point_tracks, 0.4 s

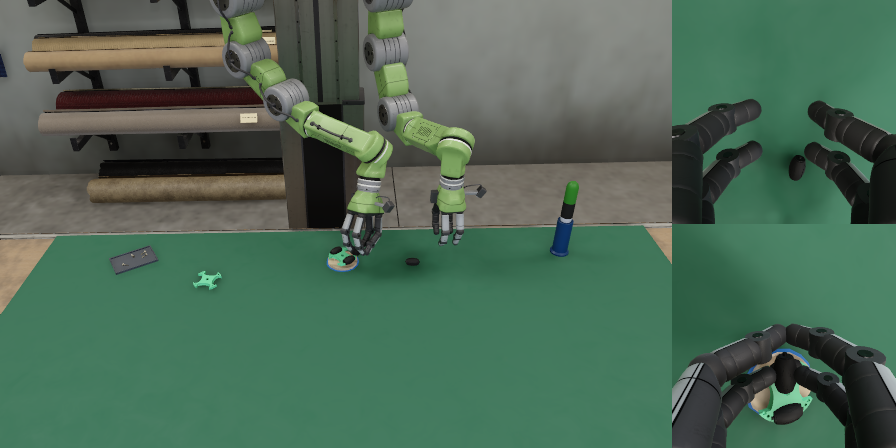R 63 62 1530, -12 98 17, -75 2 -67, 0, tips 18 -4 146, 18 8 146, -18 15 146, -18 -14 146. L 285 28 1552, 1 84 55, 10 54 -83, 34, tips 18 25 146, 18 -25 147, -18 -25 147, -18 25 147. Base. Camera 963, -3 -83 -55
0: (365.8, 201.0, 1.509)
1: (362.5, 247.1, 1.536)
2: (356.9, 247.5, 1.523)
3: (0.018, -0.004, 0.146)
4: (0.018, 0.008, 0.146)
5: (-0.018, 0.015, 0.146)
6: (-0.018, -0.014, 0.146)
10: (449.3, 194.0, 1.487)
11: (447.7, 239.9, 1.530)
12: (442.4, 228.3, 1.575)
13: (0.018, 0.025, 0.146)
14: (0.018, -0.025, 0.147)
15: (-0.018, -0.025, 0.147)
16: (-0.018, 0.025, 0.147)
base: (0.000, 0.000, 0.000)

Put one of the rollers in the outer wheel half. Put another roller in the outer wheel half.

0: (368.7, 203.0, 1.509)
1: (366.0, 249.1, 1.535)
2: (360.5, 249.7, 1.522)
3: (0.018, 0.001, 0.144)
4: (0.018, 0.000, 0.143)
5: (-0.018, 0.008, 0.143)
6: (-0.018, -0.008, 0.144)
10: (449.1, 193.8, 1.487)
11: (447.5, 239.7, 1.530)
12: (442.2, 228.2, 1.575)
